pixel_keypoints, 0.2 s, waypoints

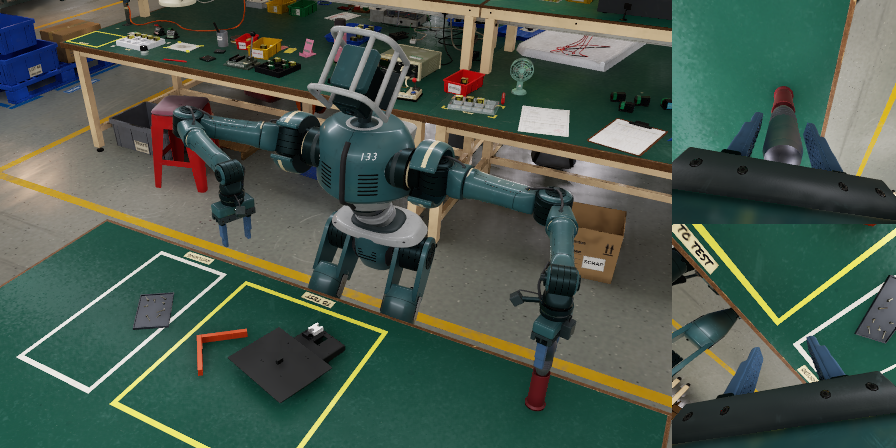R -280 39 1878, 1 85 53, -81 32 -49, 60. L 469 293 1495, 0 85 53, 63 -42 66, 56. Base. Camera 1202, -1 -85 -53

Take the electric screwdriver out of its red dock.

R396464500 L715637505713685504699713504 B500500500
